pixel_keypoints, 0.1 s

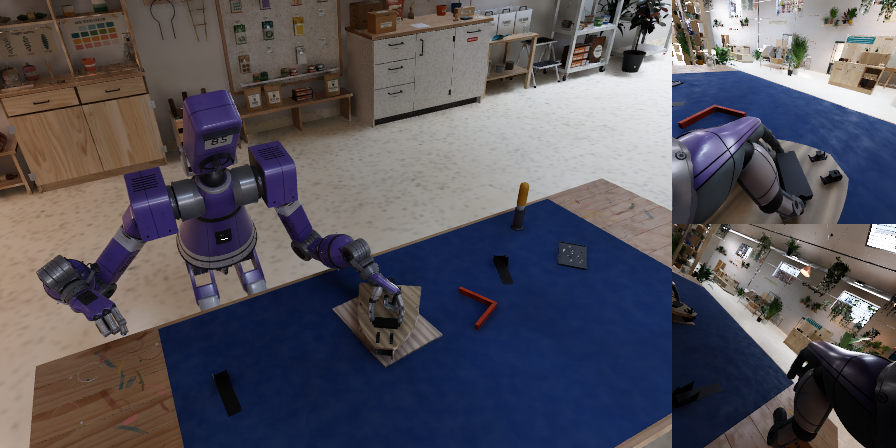R -530 275 1175, 39 88 27, 72 -10 -69, 29, tips 16 16 107, 16 77 108, 6 43 74, -10 40 66. L 152 283 1437, -6 99 -10, -99 -4 16, 45, tips 15 -6 124, 15 -87 125, 6 -45 63, -10 -44 56. Base. Camera 1104, -5 -84 -54

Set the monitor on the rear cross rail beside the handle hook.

Rt500500500i500500500m500500499r500500500 L551580501540638500557641502t501488500i501511500m500500500r500500500 B500500500
